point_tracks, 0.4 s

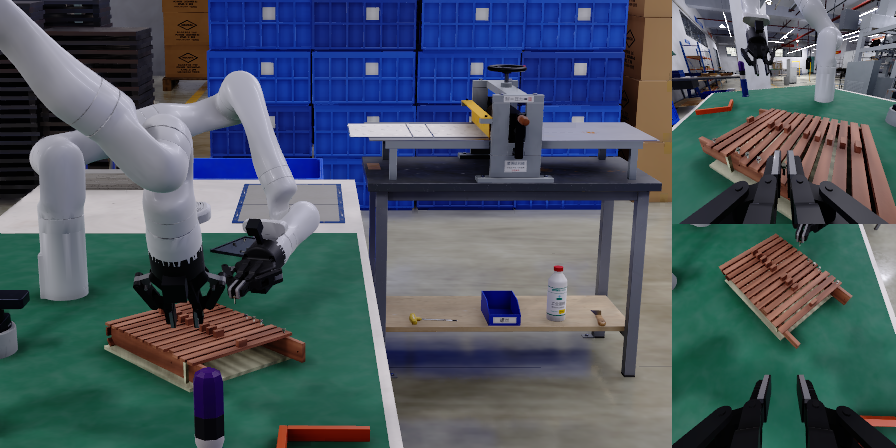R -224 131 1517, -1 72 70, 100 0 2, 28. L -181 120 1912, -31 40 -86, -95 -6 31, 6. Camera 669, 0 -97 -24
0: (175.6, 255.5, 1.433)
1: (167.0, 311.8, 1.516)
2: (199.6, 311.7, 1.517)
10: (262.0, 259.6, 2.015)
11: (231.6, 286.6, 1.916)
12: (244.4, 287.8, 1.908)

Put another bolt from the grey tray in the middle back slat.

0: (175.5, 255.5, 1.433)
1: (167.0, 311.8, 1.516)
2: (199.6, 311.7, 1.517)
10: (260.2, 265.3, 2.007)
11: (230.9, 292.6, 1.906)
12: (240.8, 293.5, 1.900)
